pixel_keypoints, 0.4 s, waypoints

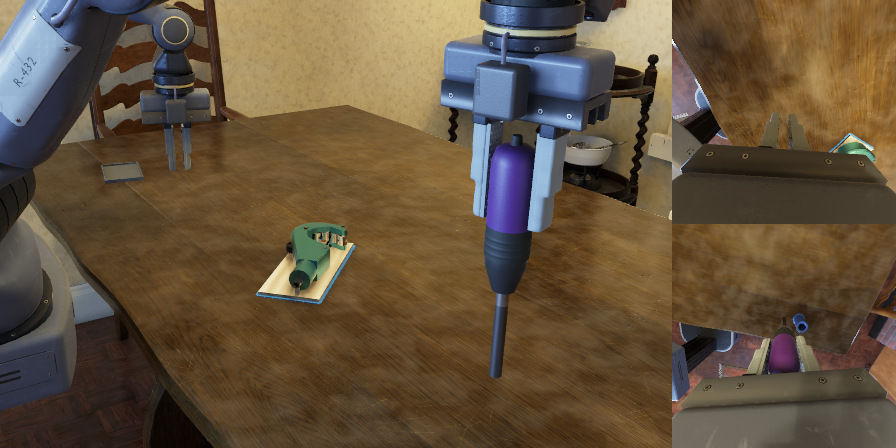R 135 -14 583, 0 92 39, 76 25 -59, 35. L -265 -105 1301, -1 93 37, 98 -8 21, 13. Base. Camera 511, 1 -93 -37

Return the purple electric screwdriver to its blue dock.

R727326401694573389723582429 L339302501354405501334407501 B500500500
